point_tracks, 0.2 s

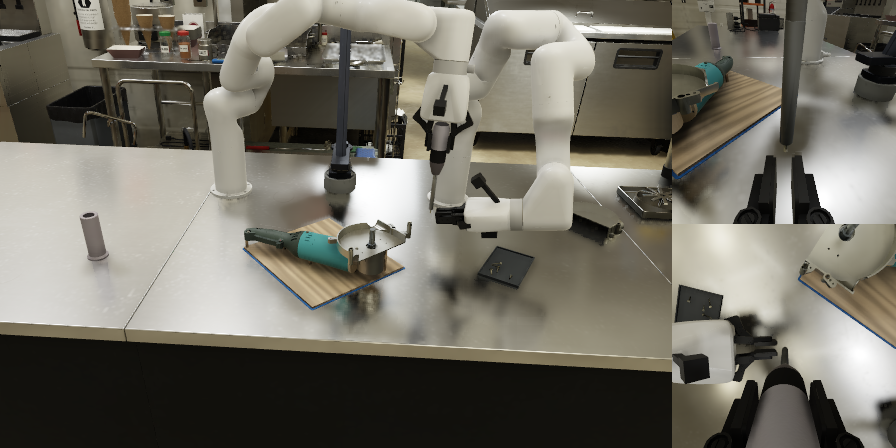R 240 -191 1181, -8 95 32, -95 -17 27, 38. L 273 -20 1263, -93 1 36, 31 -50 81, 11. Camera 674, 3 -88 -48
0: (446.5, 86.7, 1.143)
1: (451.3, 141.8, 1.173)
2: (426.4, 138.6, 1.189)
10: (496.3, 214.1, 1.219)
11: (446.2, 211.9, 1.275)
12: (444.6, 218.0, 1.250)

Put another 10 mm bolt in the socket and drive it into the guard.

0: (444.8, 85.2, 1.136)
1: (441.5, 139.6, 1.171)
2: (432.8, 138.6, 1.176)
10: (505.5, 213.6, 1.211)
11: (454.8, 211.2, 1.268)
12: (453.2, 218.7, 1.241)
